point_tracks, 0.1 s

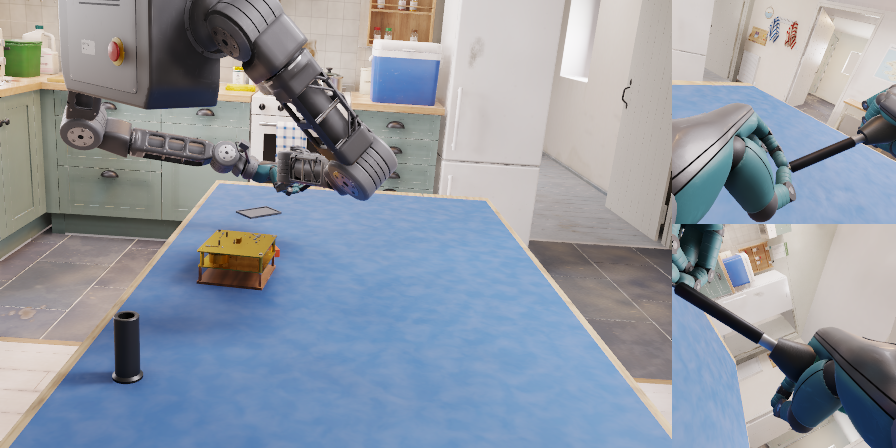R 39 -110 1747, 69 51 51, 14 -79 60, 0, tips 12 34 122, 19 38 120, 6 42 76, -10 38 73. L -92 -82 1813, 66 70 -26, -62 33 -71, 0, tips 18 -38 106, 19 -52 107, 6 -44 64, -10 -43 57. Base. Camera 567, 6 -96 -28
0: (317.1, 153.5, 1.685)
1: (349.9, 182.8, 1.741)
2: (350.9, 176.9, 1.753)
3: (0.012, 0.034, 0.122)
4: (0.019, 0.038, 0.120)
5: (0.006, 0.042, 0.076)
6: (-0.010, 0.038, 0.073)
10: (271.1, 161.2, 1.844)
11: (297.7, 193.2, 1.806)
12: (302.7, 191.0, 1.820)
13: (0.018, -0.038, 0.106)
14: (0.019, -0.052, 0.107)
15: (0.006, -0.044, 0.064)
16: (-0.010, -0.043, 0.057)
base: (0.000, 0.000, 0.000)

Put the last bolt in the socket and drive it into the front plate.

0: (317.0, 152.8, 1.686)
1: (349.7, 182.5, 1.740)
2: (350.8, 176.6, 1.752)
3: (0.030, 0.070, 0.104)
4: (0.024, 0.015, 0.103)
5: (0.006, 0.042, 0.072)
6: (-0.010, 0.040, 0.066)
10: (267.2, 163.5, 1.832)
11: (298.8, 193.5, 1.807)
12: (303.1, 190.2, 1.821)
13: (0.018, -0.041, 0.105)
14: (0.020, -0.047, 0.104)
16: (-0.010, -0.042, 0.057)
